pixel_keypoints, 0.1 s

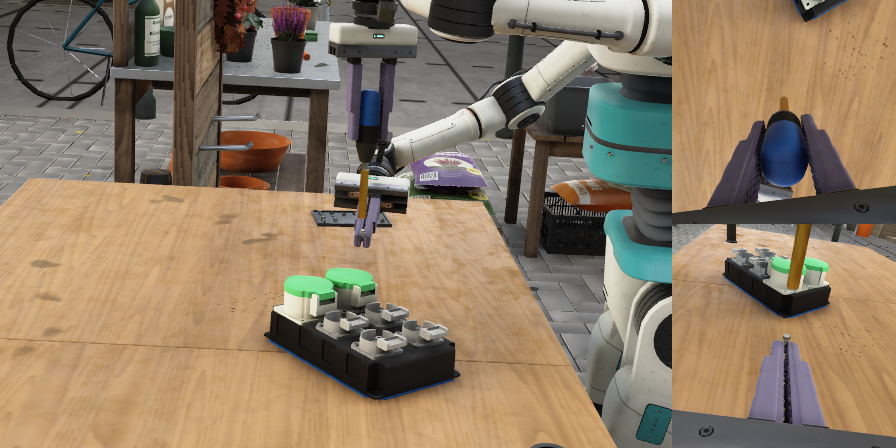R 44 23 1865, -13 55 -82, -99 -10 9, 3. L 50 -145 1758, -5 96 27, -95 4 -31, 36. Base. Camera 1363, 6 -96 -27

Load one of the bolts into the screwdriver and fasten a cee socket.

R533482487531533483521532483 L535260502523373505536373499 B500500500
